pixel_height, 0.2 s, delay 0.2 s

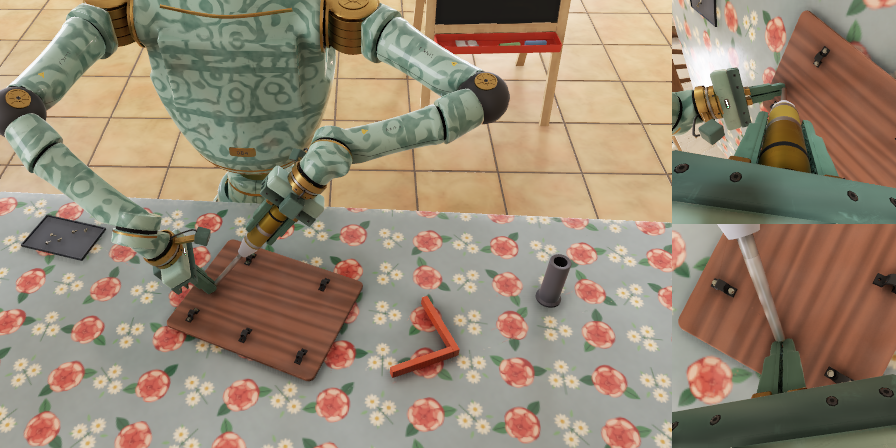R -260 987 816, 45 89 12, 27 -1 -96, 1. L -147 870 848, -63 75 -18, 77 62 -14, 37. Base. Camera 1012, -1 71 71, 100 1 0

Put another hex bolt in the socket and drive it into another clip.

R208285021500500500499 L260231140500500500490 B500500500
